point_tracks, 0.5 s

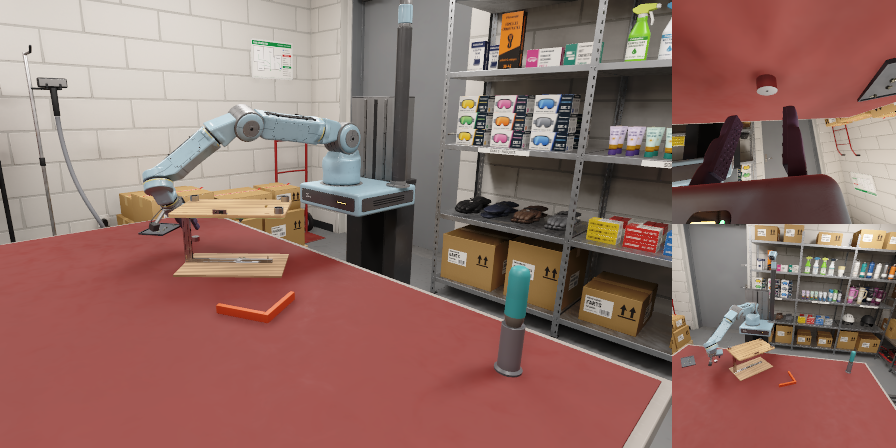R -516 2 1477, 16 68 72, -95 -8 29, 45. Base. Camera 450, 1 -97 -26
0: (167.4, 198.3, 1.391)
1: (191.0, 224.4, 1.468)
2: (174.8, 222.9, 1.486)
base: (0.000, 0.000, 0.000)

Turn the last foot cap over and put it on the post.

0: (169.8, 200.2, 1.399)
1: (192.2, 226.0, 1.477)
2: (177.9, 224.6, 1.494)
